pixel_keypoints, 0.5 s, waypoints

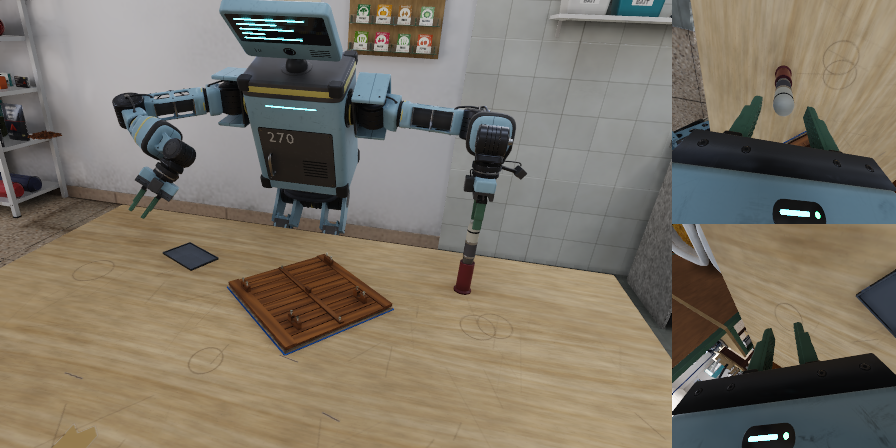R -580 -39 1268, -58 81 0, 78 55 30, 28. L 363 -10 1115, -5 91 40, -24 38 -89, 59. Base. Camera 646, 4 -91 -41

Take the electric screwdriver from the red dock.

R327429500 L641466528633537532633521522
